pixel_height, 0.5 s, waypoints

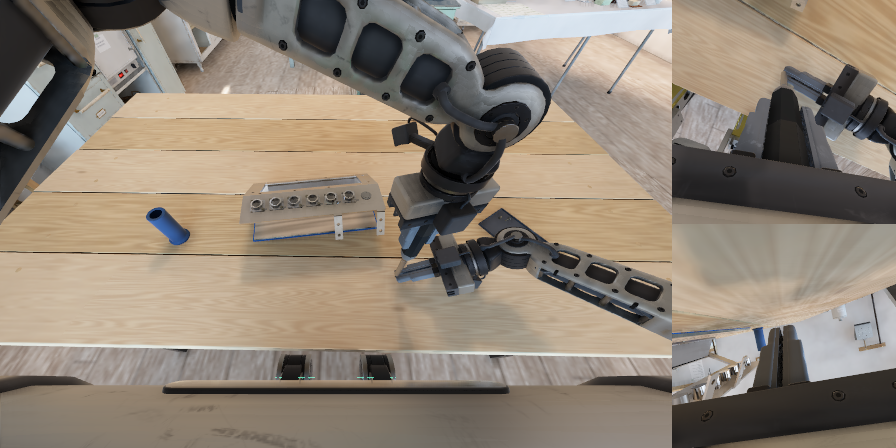R 139 456 187, -90 44 -7, 8 0 -100, 2. L 126 305 187, 0 100 0, 97 0 24, 28. Base. Head 0 55. Camera 491, 0 82 57, 100 0 0

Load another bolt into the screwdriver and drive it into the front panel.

R401275035500500500498 L416237186501513500472 B500500500
